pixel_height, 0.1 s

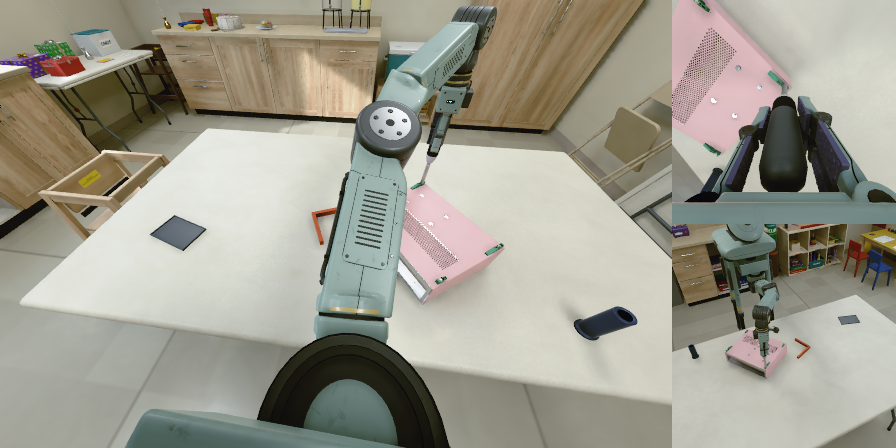R 286 327 598, 3 100 -3, 31 2 95, 32. Base. Camera 577, 0 75 66, 100 0 0

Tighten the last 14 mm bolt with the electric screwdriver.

R435142246499500501468 B500500500
